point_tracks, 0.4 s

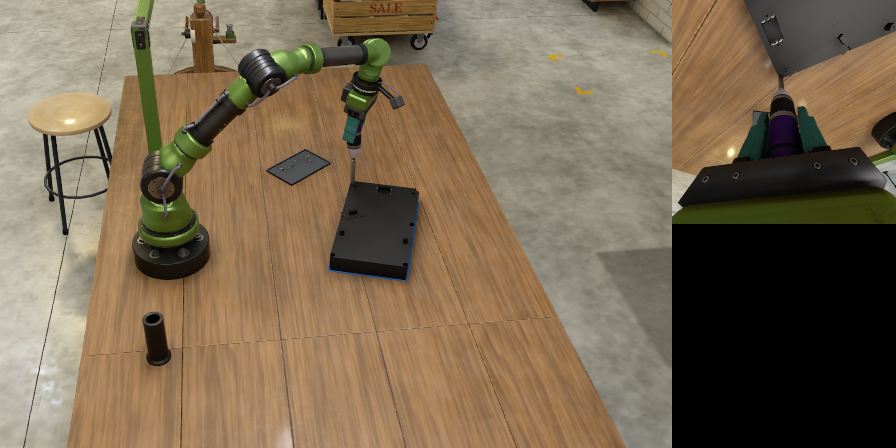R 40 -221 1863, -21 73 65, -37 55 -75, 39. Camera 1902, 3 -79 -61
0: (363.5, 88.9, 1.786)
1: (356.0, 125.6, 1.885)
2: (347.3, 136.8, 1.842)

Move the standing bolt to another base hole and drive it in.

0: (363.3, 90.8, 1.789)
1: (353.1, 131.0, 1.874)
2: (350.1, 134.9, 1.859)
